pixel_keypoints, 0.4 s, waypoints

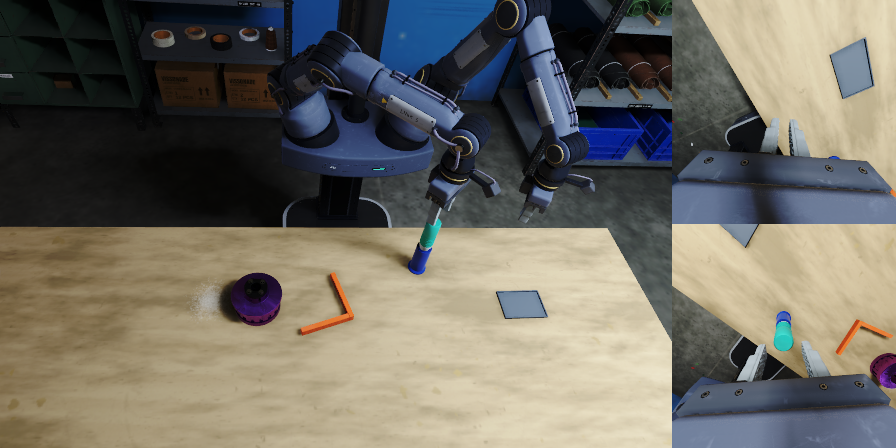R 237 -27 1029, -8 64 77, -66 54 -52, 50. L 486 -23 1154, -8 63 77, -44 67 -60, 14. Base. Camera 987, 8 -63 -77

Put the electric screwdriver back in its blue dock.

R602394479597443481578466482 L707437500 B500500500
